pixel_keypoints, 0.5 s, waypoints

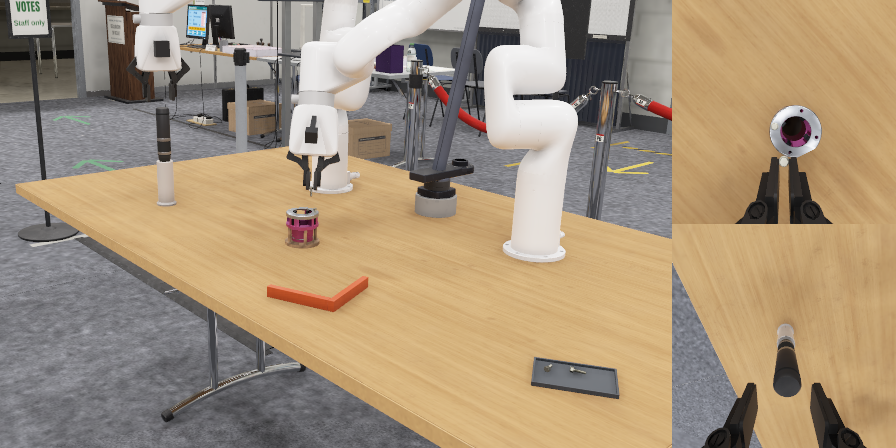R -416 -314 1805, -2 96 28, 91 -10 40, 50. L -50 -96 1608, -6 100 3, -100 -6 3, 8. Camera 510, 2 -96 -29

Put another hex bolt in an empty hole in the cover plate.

R322223500 L475358510467442508476443508
